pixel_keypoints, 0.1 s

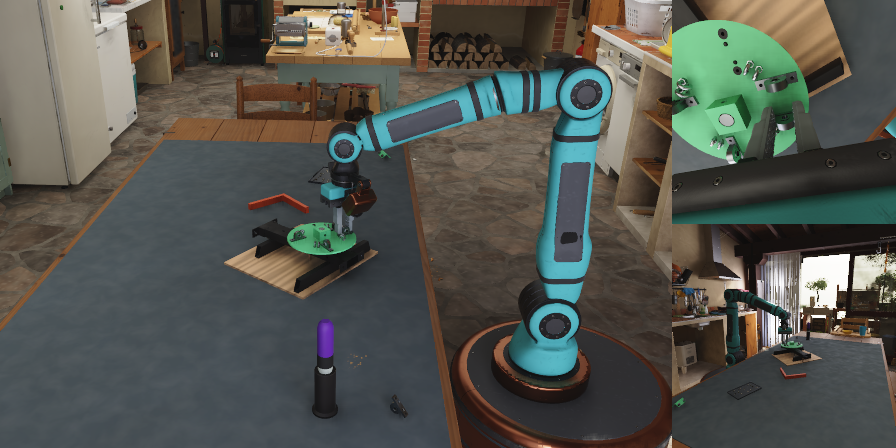R 19 7 1720, -1 90 43, 84 -22 49, 21. Base. Camera 846, 1 -90 -43

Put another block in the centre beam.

R507438501501505502512502500
